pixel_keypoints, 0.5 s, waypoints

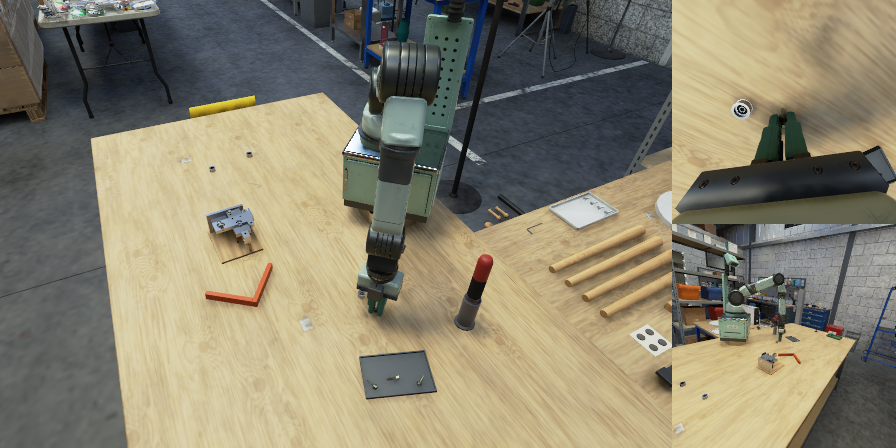R 97 201 1027, -2 75 66, 93 26 -26, 10. Camera 841, 1 -75 -66

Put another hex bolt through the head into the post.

R544575497530619501548628498
